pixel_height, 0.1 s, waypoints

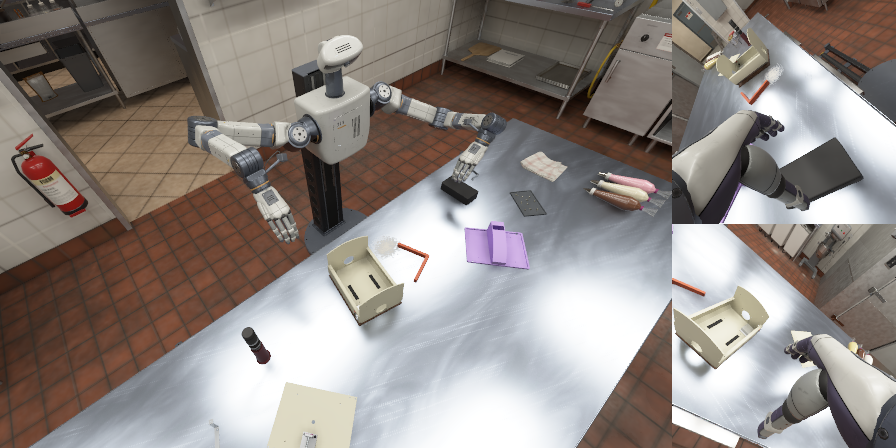R -211 755 667, 0 100 0, 63 0 -78, 96, tips 15 -12 123, 21 106 124, 4 106 125, -13 107 122, -28 104 102. L 484 942 1093, -1 100 0, 77 1 63, 96, tips 15 9 124, 21 -102 125, 4 -103 125, -12 -103 122, -28 -102 103. Base. Camera 1075, -5 75 66, 100 7 0

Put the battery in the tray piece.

R284224320 L461175107500503499500t500501500i500500500m500500500r500499500l501500501
